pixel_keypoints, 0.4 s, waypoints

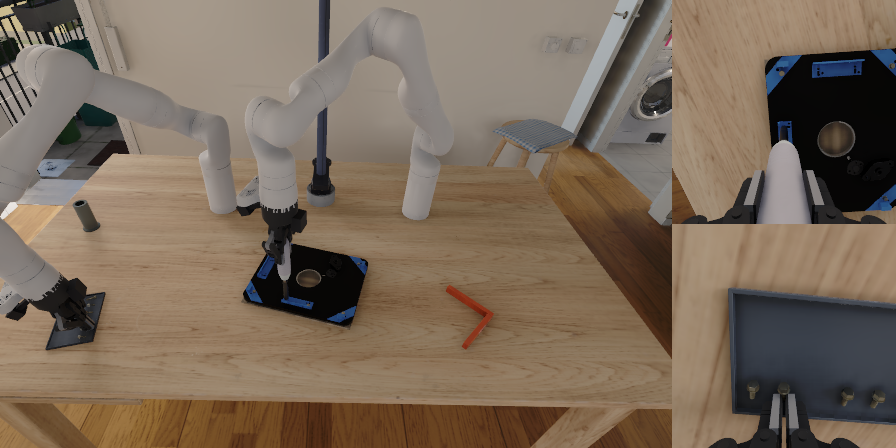R -590 229 866, 14 71 68, -35 -61 71, 3. L -120 60 833, -4 76 64, 32 -60 73, 30. Camera 783, 4 -77 -64

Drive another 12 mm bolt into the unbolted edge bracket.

R210583477245635482246627476 L443479503448536491444545516
